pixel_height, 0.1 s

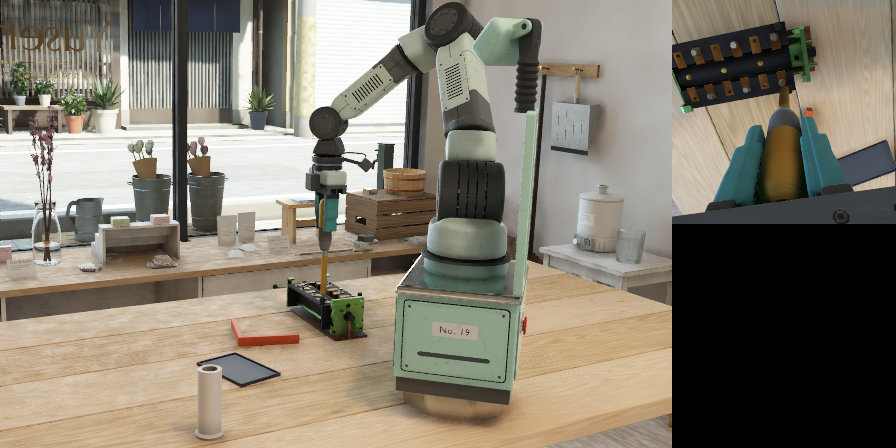R -10 373 1859, 0 100 0, 45 0 -89, 30. Camera 623, 1 20 98, 100 -3 0

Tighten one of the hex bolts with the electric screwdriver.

R327225245500500500490
